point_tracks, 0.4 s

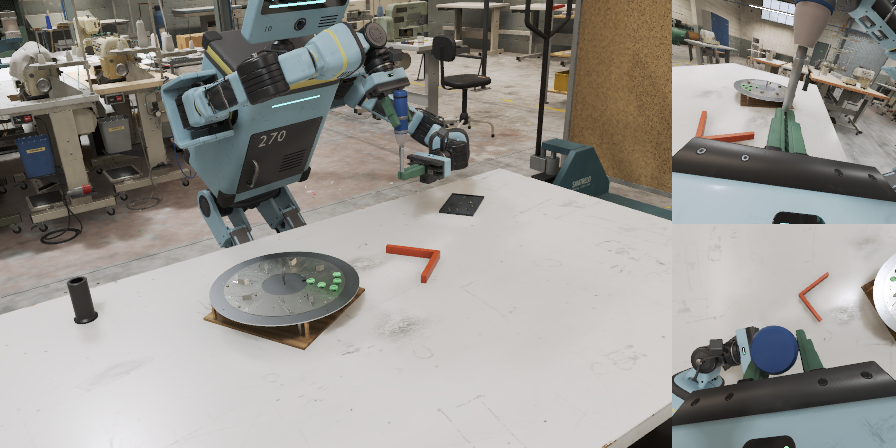R 159 -254 1459, 39 92 -1, -74 30 -60, 34. L 173 -125 1519, -74 31 -60, -67 -25 70, 2. Base. Camera 645, -6 -92 -39
0: (381.2, 73.5, 1.460)
1: (407.6, 116.6, 1.475)
2: (392.7, 121.0, 1.442)
10: (433.4, 162.2, 1.591)
11: (399.9, 173.1, 1.527)
12: (406.3, 174.8, 1.511)
base: (0.000, 0.000, 0.000)

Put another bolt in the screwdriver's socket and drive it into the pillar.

0: (381.2, 71.9, 1.458)
1: (403.0, 116.4, 1.463)
2: (397.5, 118.1, 1.451)
10: (433.4, 161.8, 1.590)
11: (400.2, 172.5, 1.525)
12: (406.1, 174.0, 1.511)
